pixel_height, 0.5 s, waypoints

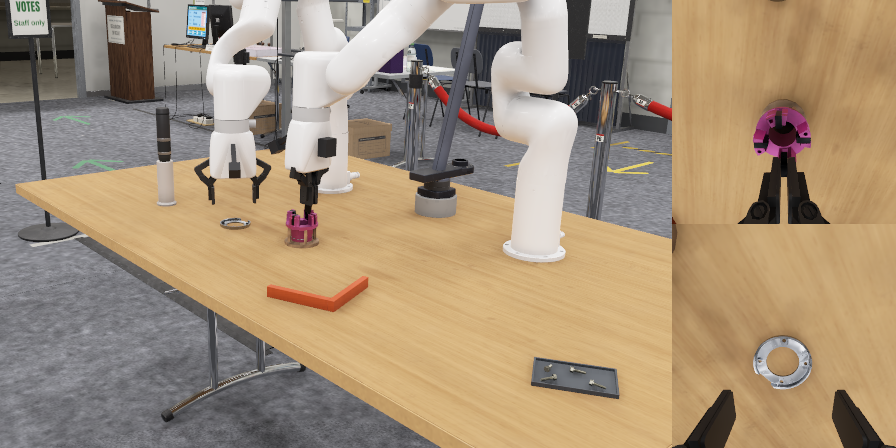R -220 447 1660, 1 100 0, -99 1 -17, 84. L -47 397 1524, -2 100 -1, 63 2 78, 6. Camera 510, 1 29 96, 100 -2 0

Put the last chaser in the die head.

R233196064 L309192112500500500495
